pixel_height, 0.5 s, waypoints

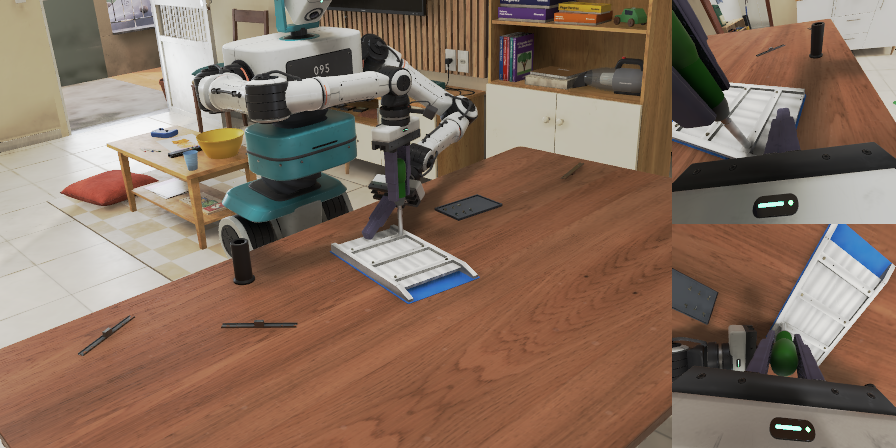R 102 596 1582, 0 100 -1, -61 0 -79, 35. L 27 693 1587, -54 46 -71, -79 1 61, 0. Base. Camera 722, -3 39 92, 100 7 0

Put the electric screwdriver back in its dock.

R398190129500500500465 L368234023502500499500 B500500500
